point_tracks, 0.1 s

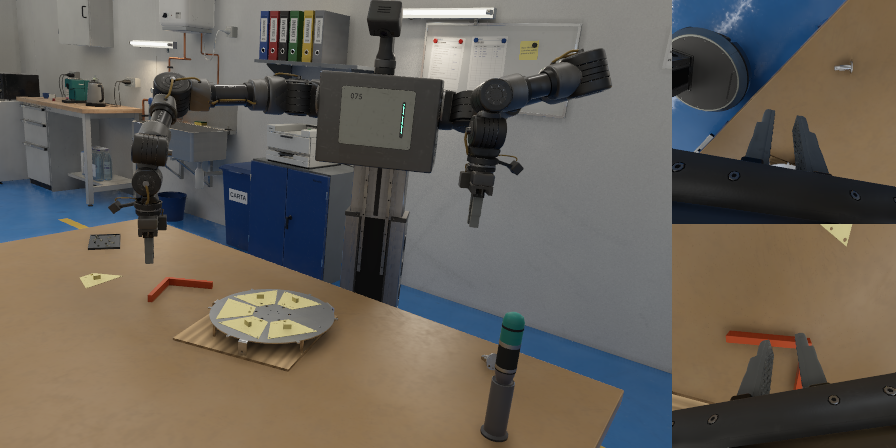R -496 87 1441, -7 96 27, -27 -28 92, 26. L 325 -8 1281, -8 96 25, -10 24 -97, 22. Base. Camera 1353, 7 -96 -26
0: (147.5, 212.3, 1.408)
1: (148.2, 258.8, 1.420)
2: (148.9, 253.0, 1.462)
10: (480.0, 169.5, 1.251)
11: (473.6, 221.8, 1.261)
12: (471.0, 217.7, 1.301)
base: (0.000, 0.000, 0.000)

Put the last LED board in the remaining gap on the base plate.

0: (128.6, 210.3, 1.421)
1: (130.5, 256.3, 1.434)
2: (128.9, 250.9, 1.473)
10: (480.3, 169.5, 1.250)
11: (473.9, 221.9, 1.260)
12: (471.3, 217.7, 1.300)
